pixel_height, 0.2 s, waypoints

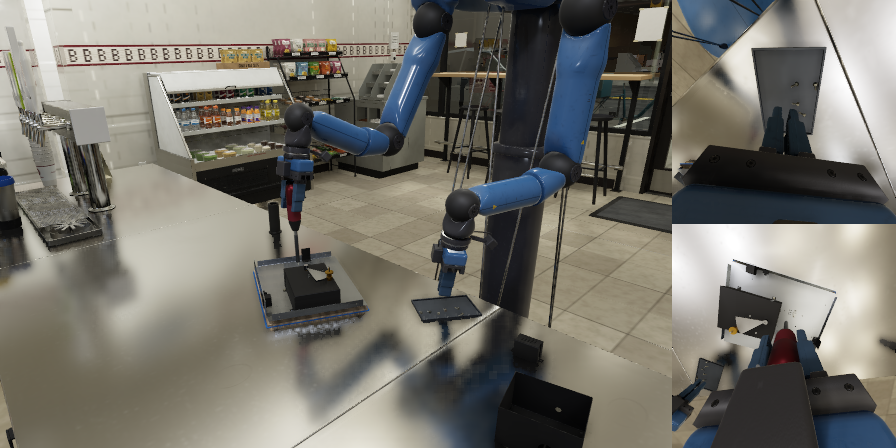R -125 363 1126, -13 98 -13, -67 1 75, 36. L 252 541 983, -10 99 9, -8 9 -99, 9. Base. Camera 597, -1 35 94, 100 3 0

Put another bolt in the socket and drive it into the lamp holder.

R290205231500502501464 L446288056494533498501
